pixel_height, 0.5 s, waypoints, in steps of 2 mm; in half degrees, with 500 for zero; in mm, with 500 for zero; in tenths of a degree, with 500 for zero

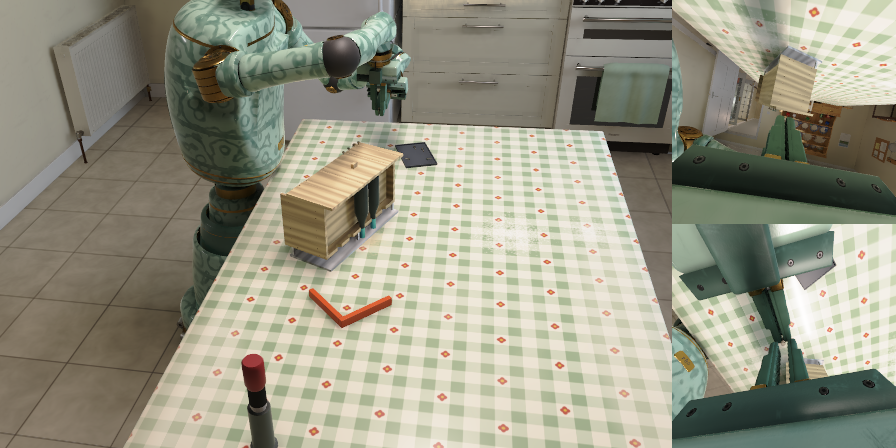R 89 747 1776, 0 100 0, 96 0 -28, 12. L 94 771 1793, -27 35 -90, 96 0 -28, 2. Base. Camera 1723, -2 54 84, 100 4 0

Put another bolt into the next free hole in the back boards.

R378105487500500500491 L379110476500500500499
